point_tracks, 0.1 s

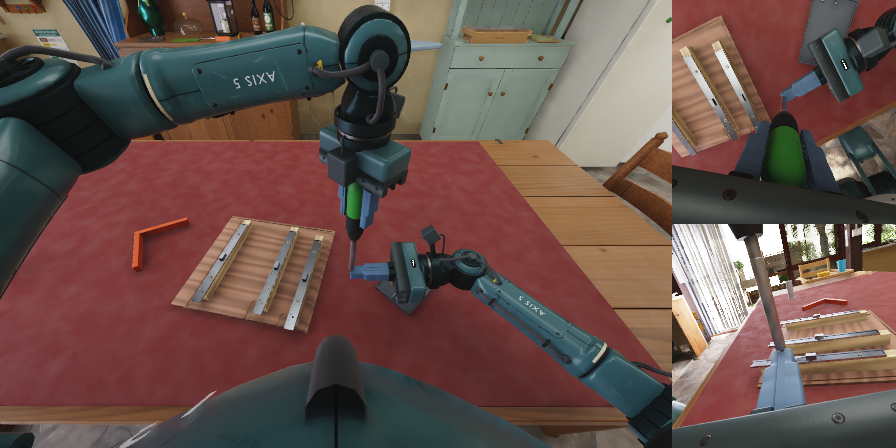R 39 94 505, -100 4 6, 1 -71 70, 0. L 31 -18 393, -1 70 71, 69 52 -51, 31. Base. Head 0 45. Camera 533, 0 -71 -71
0: (417.7, 269.7, 0.498)
1: (355.2, 275.8, 0.497)
2: (354.8, 267.1, 0.512)
10: (362.3, 136.9, 0.308)
11: (368.3, 220.0, 0.380)
12: (343.8, 203.4, 0.406)
base: (0.000, 0.000, 0.000)
head: (0.000, 0.784)

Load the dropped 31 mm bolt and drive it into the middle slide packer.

0: (417.7, 269.5, 0.497)
1: (355.1, 275.4, 0.497)
2: (354.7, 266.7, 0.511)
10: (361.9, 137.1, 0.309)
11: (360.3, 215.2, 0.388)
12: (351.6, 208.1, 0.399)
head: (0.003, 0.784)
